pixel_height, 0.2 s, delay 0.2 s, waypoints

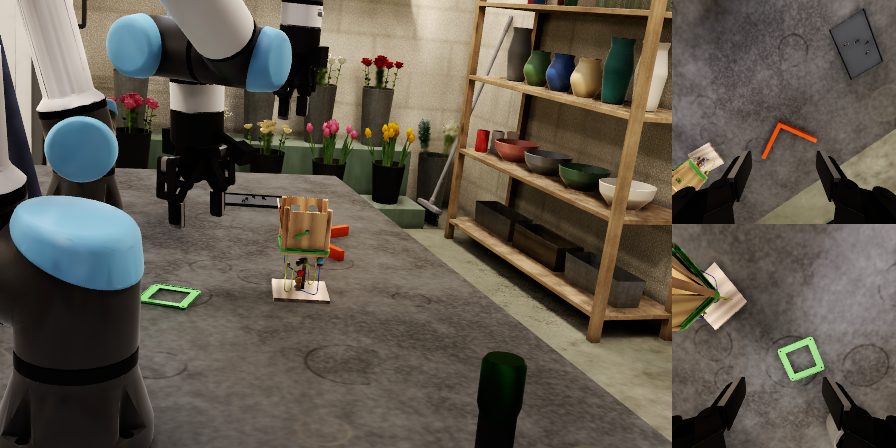R -173 307 1131, 6 100 1, -54 4 -84, 79. L -61 188 1493, 0 100 1, 40 -1 92, 68. Camera 439, 3 26 97, 100 -10 0

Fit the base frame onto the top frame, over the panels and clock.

R172255066498457506505 L292107251
